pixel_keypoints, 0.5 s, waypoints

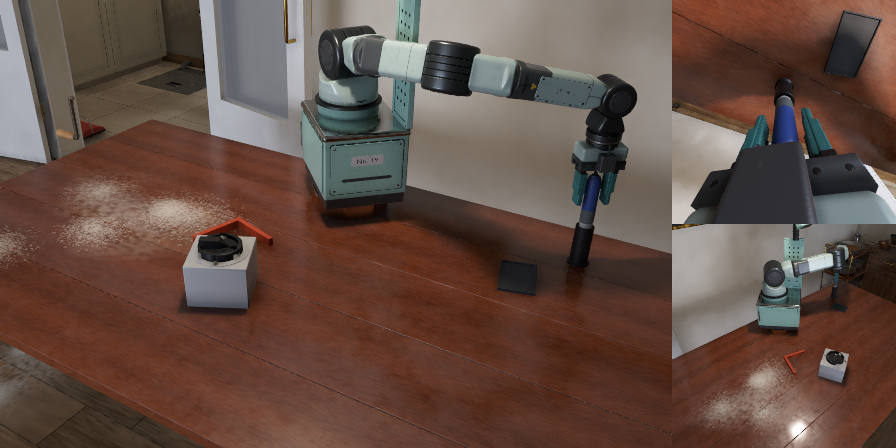R 541 -56 1456, 0 87 49, -100 3 -6, 49. Camera 820, 1 -87 -49

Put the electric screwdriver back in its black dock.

R768329473775410474742413474
